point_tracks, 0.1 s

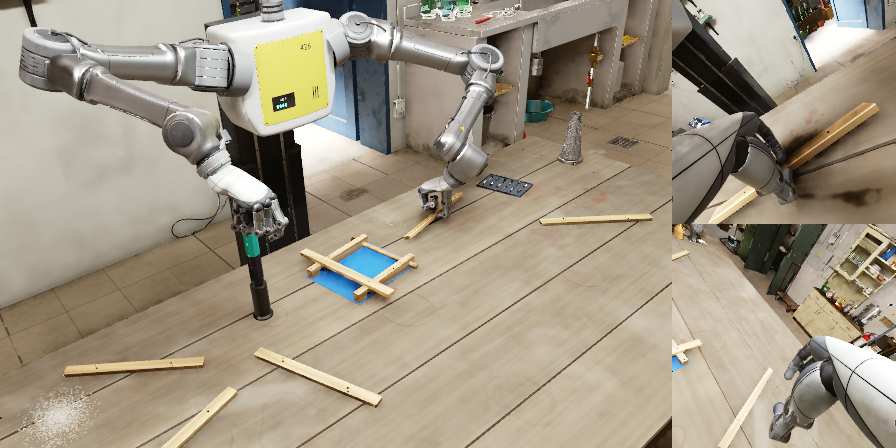R -143 24 1124, 8 86 50, 88 17 -43, 22, tips 15 24 122, 17 78 123, 7 47 81, -11 43 71. L 289 -27 1735, 5 86 51, 77 29 -57, 3, tips 17 -36 122, 19 -62 120, 7 -48 67, -11 -46 60. Base. Camera 876, -7 -86 -50
0: (250.1, 178.3, 1.064)
1: (250.2, 233.5, 1.133)
2: (268.8, 237.6, 1.115)
3: (0.015, 0.024, 0.122)
4: (0.017, 0.078, 0.123)
5: (0.007, 0.047, 0.081)
6: (-0.011, 0.043, 0.071)
10: (435.6, 176.6, 1.673)
11: (437.7, 214.8, 1.728)
12: (430.9, 212.6, 1.741)
13: (0.017, -0.036, 0.122)
14: (0.019, -0.062, 0.120)
15: (0.007, -0.048, 0.067)
16: (-0.011, -0.046, 0.060)
base: (0.000, 0.000, 0.000)

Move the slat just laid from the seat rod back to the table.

0: (250.2, 178.4, 1.064)
1: (250.4, 233.7, 1.133)
2: (268.9, 237.8, 1.115)
3: (0.016, 0.024, 0.122)
4: (0.017, 0.078, 0.124)
6: (-0.011, 0.043, 0.072)
10: (435.1, 178.7, 1.678)
11: (436.8, 216.6, 1.733)
12: (430.9, 214.7, 1.744)
13: (0.018, -0.041, 0.120)
14: (0.019, -0.063, 0.122)
15: (0.007, -0.048, 0.069)
16: (-0.011, -0.046, 0.062)
